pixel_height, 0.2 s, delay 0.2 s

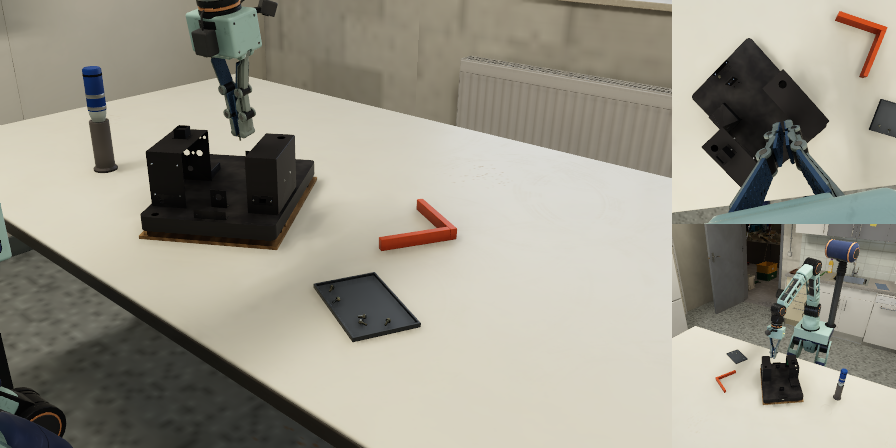R -153 338 1113, 10 99 12, 79 -1 -61, 5. Base. Camera 514, 0 42 91, 100 0 0

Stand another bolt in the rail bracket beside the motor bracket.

R233133158486452508495 B500500500
